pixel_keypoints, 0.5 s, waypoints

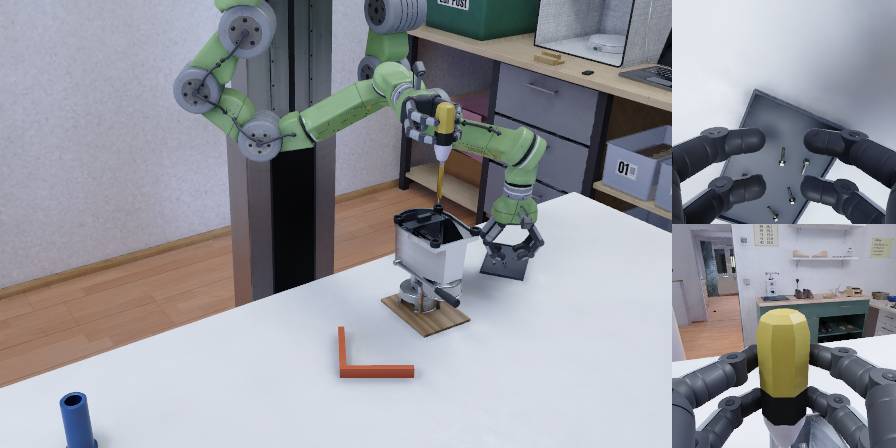R 204 -179 1410, 35 49 -80, -94 14 -32, 26, tips 18 -21 146, 18 21 145, -18 21 146, -18 -21 146. L 381 72 1644, -2 89 45, -100 1 -5, 24, tips 18 20 131, 18 -20 130, -18 -20 130, -18 20 130. Base. Camera 1597, 1 -89 -45

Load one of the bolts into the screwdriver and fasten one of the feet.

R579330502614364501599366504t500532483i501454470m501454471r501545472 L677474500660547500680547500t500499500i500500500m500501500r500499500 B500500500
